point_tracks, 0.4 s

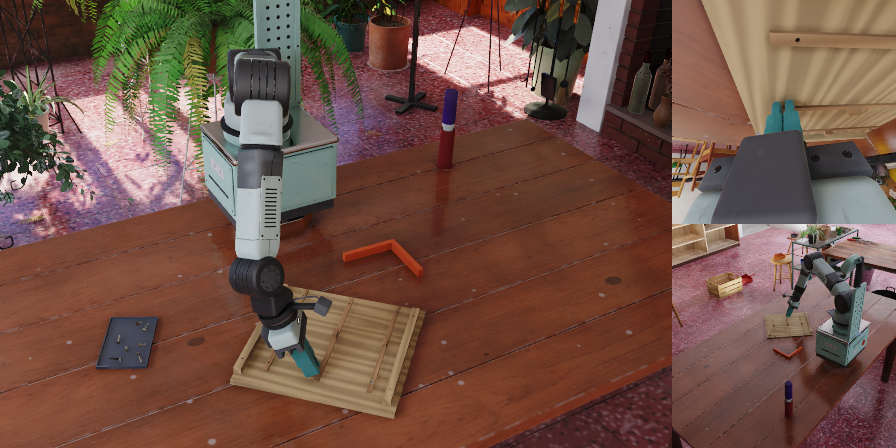R -47 263 1519, 40 78 48, 4 -53 84, 6. Camera 1068, 2 -84 -54
0: (281.6, 318.4, 1.461)
1: (309.2, 370.4, 1.508)
2: (310.1, 360.9, 1.530)

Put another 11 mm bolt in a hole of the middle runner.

0: (284.5, 316.5, 1.462)
1: (311.0, 368.2, 1.510)
2: (311.9, 360.8, 1.527)
